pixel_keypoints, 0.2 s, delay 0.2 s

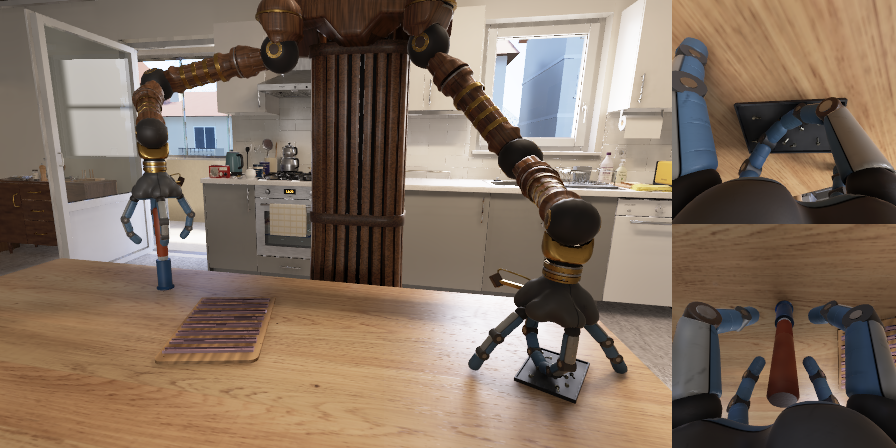R -497 32 1077, -1 98 20, 53 17 -83, 98, tips 0 -59 179, 59 0 179, 0 59 179, -58 0 179. L 385 272 708, -7 98 20, 0 -20 98, 0, tips 0 7 162, 127 0 172, 0 -7 162, -144 0 159. Base. Camera 408, 1 -98 -20

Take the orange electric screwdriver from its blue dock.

R322457501322512504329527497t500499500i502500500m500501500r498500500 L715627501700712501705721501t500498498i500500500m500503497r506500505
